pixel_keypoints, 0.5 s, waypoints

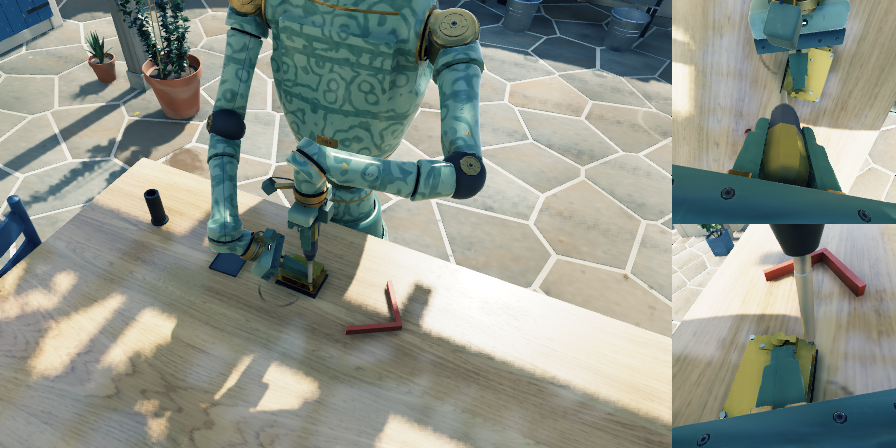R -80 113 1166, 82 44 37, -8 72 -69, 0. L -55 30 1035, -4 69 73, 41 -65 64, 31. Base. Camera 983, 3 -69 -72

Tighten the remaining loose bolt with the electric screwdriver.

R423536502467563501466573501 L475462504477517495472526514 B500501500
